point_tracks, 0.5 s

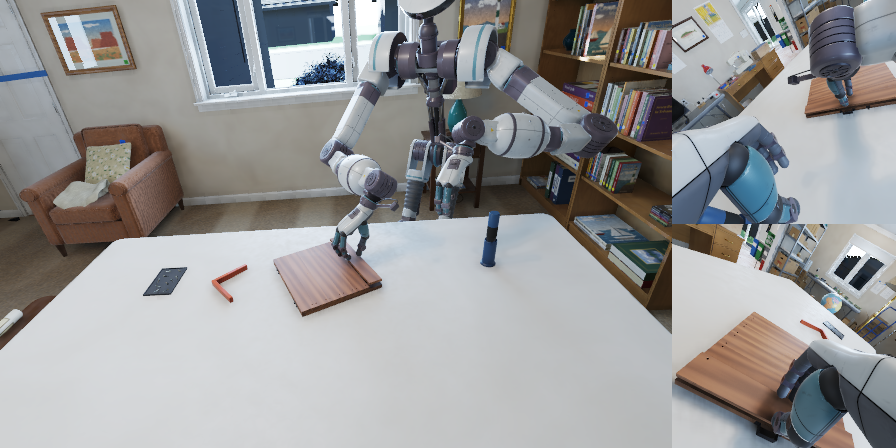R 59 99 1268, 6 88 48, -94 22 -28, 24, tips 22 38 152, 30 79 154, 6 85 154. L 368 -60 1236, 9 86 50, 53 -46 71, 46, tips 22 -24 153, 30 -91 154, 6 -92 155. Base. Camera 760, -9 -87 -49
0: (350.8, 221.0, 1.211)
1: (358.1, 250.3, 1.274)
2: (346.2, 253.4, 1.262)
3: (0.022, 0.038, 0.152)
4: (0.030, 0.079, 0.154)
5: (0.006, 0.085, 0.154)
10: (447.5, 171.6, 1.177)
11: (448.2, 200.9, 1.260)
12: (442.0, 209.4, 1.212)
13: (0.022, -0.024, 0.153)
14: (0.030, -0.091, 0.154)
15: (0.006, -0.092, 0.155)
base: (0.000, 0.000, 0.000)

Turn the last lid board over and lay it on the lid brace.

0: (352.1, 223.0, 1.212)
1: (356.9, 252.7, 1.274)
2: (348.9, 254.6, 1.265)
3: (0.024, 0.063, 0.143)
4: (0.029, 0.064, 0.149)
5: (0.006, 0.075, 0.151)
10: (447.6, 171.6, 1.177)
11: (448.3, 200.9, 1.260)
12: (442.0, 209.5, 1.212)
13: (0.022, -0.025, 0.153)
15: (0.005, -0.091, 0.154)
